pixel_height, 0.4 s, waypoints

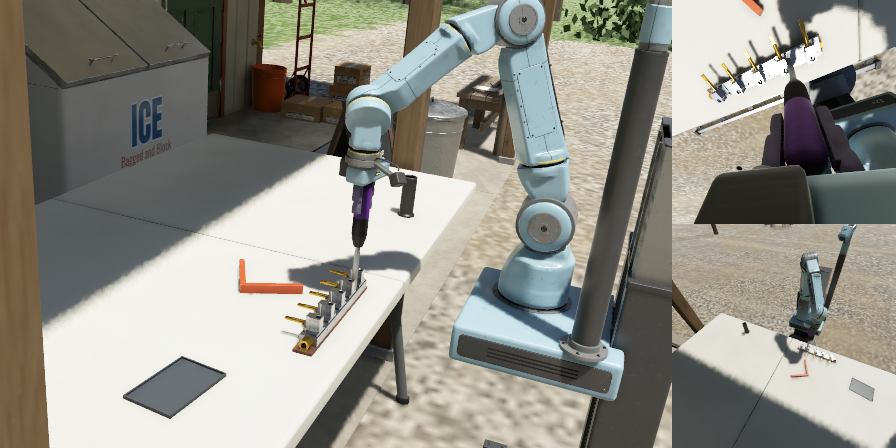R 87 503 1410, -1 100 0, 53 0 84, 32. Base. Camera 720, 3 36 93, 100 -9 0

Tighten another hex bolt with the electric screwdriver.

R360188253501500500468
